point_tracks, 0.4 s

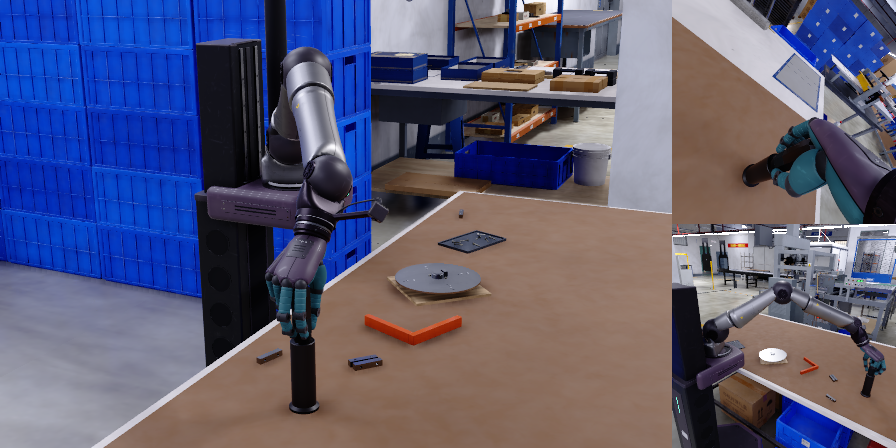R -48 157 1369, 2 97 26, -45 24 -86, 24, tips 15 28 124, 23 65 124, 6 70 124, -10 43 56, -22 42 51. Base. Camera 682, -1 -96 -29
0: (302.1, 250.2, 1.338)
1: (310.9, 320.2, 1.388)
2: (297.0, 329.9, 1.350)
3: (0.015, 0.028, 0.124)
4: (0.023, 0.065, 0.124)
5: (0.006, 0.070, 0.124)
6: (-0.010, 0.043, 0.056)
7: (-0.022, 0.042, 0.051)
base: (0.000, 0.000, 0.000)

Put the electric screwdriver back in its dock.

0: (301.8, 250.7, 1.338)
1: (312.5, 319.3, 1.394)
2: (294.5, 331.8, 1.345)
3: (0.015, 0.018, 0.124)
4: (0.024, 0.074, 0.124)
5: (0.006, 0.076, 0.124)
6: (-0.010, 0.040, 0.059)
7: (-0.022, 0.042, 0.054)
